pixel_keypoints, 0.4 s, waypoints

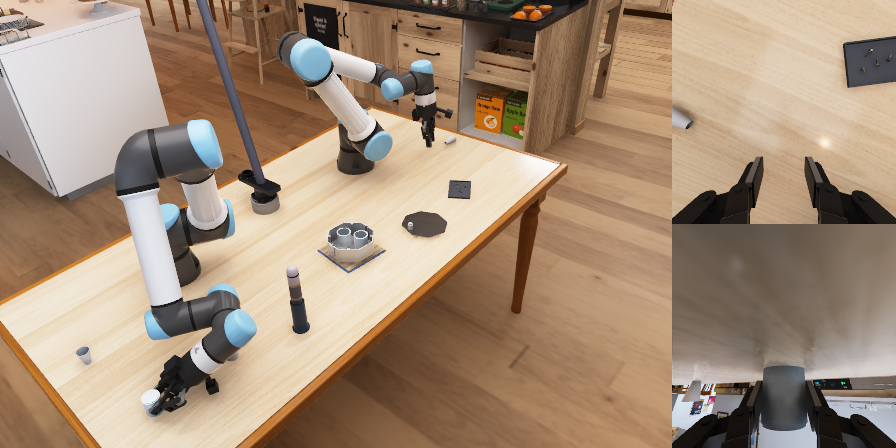R -421 414 1314, -74 65 18, 28 54 -80, 42. L 359 -325 2119, 20 83 53, -34 56 -76, 44. Camera 1093, -8 -81 -58

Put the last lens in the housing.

R357713500322747496323772504 L600319524604366525599356527
